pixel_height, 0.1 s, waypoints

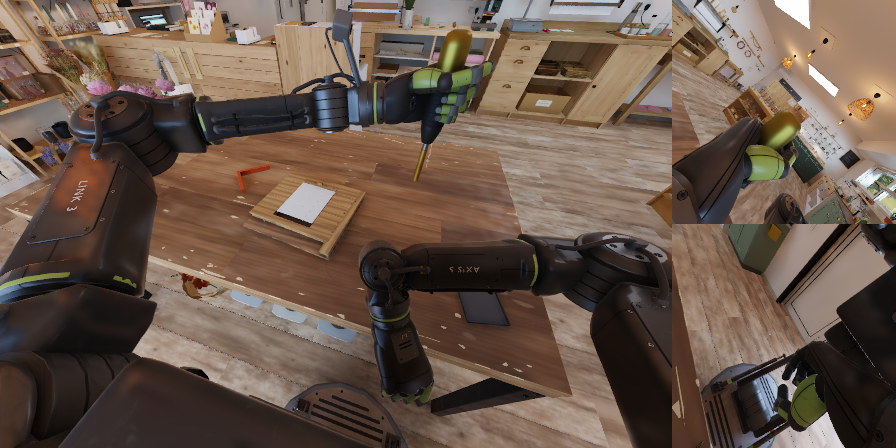R 112 475 77, -3 100 -9, 35 -7 -93, 0, tips 18 36 106, 19 58 108, 7 44 74, -10 40 66, -22 40 59. L 198 98 326, 69 -7 -72, -70 15 -70, 0, tips 36 -63 102, 20 -35 72, 5 -34 71, -9 -29 67, -21 -28 66. Base. Head 17 47. Camera 547, 0 73 68, 100 0 0

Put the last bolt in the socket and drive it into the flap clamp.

R400373070503490501501t500500500i500500500m499500500r500500499l500500500 L489090450501501501501t498497499i501492483m499489483r498486487l499489480 B500500500 E496500
